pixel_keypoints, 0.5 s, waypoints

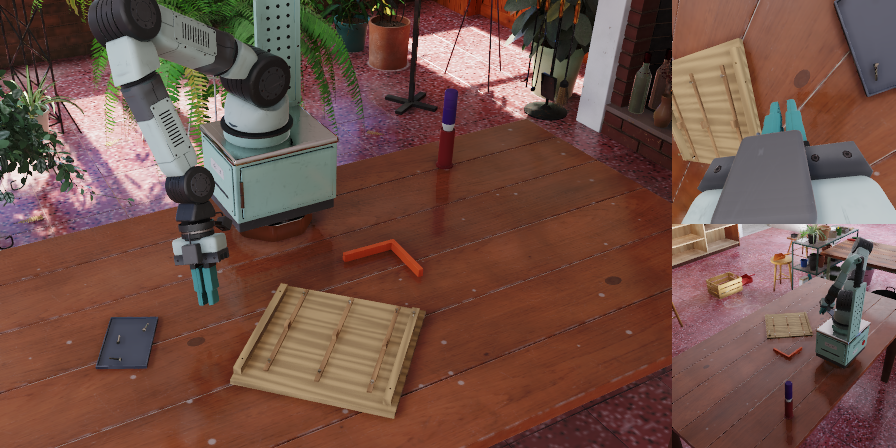R -249 144 1607, 14 98 14, -94 8 32, 10. Camera 1068, 2 -84 -54

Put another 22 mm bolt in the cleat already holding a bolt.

R352538487344631480336624488
